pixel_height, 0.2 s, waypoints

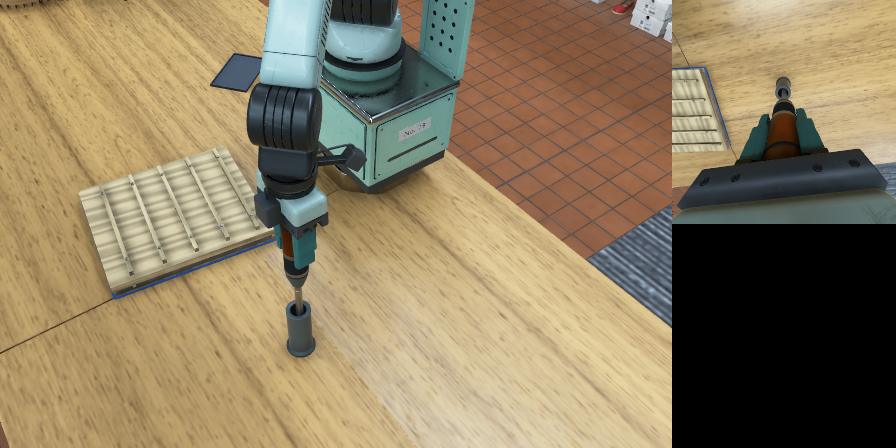R -59 665 584, 0 100 0, 58 0 -82, 35. Camera 912, 0 73 69, 100 1 0

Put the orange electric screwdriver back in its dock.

R295258220500500500465
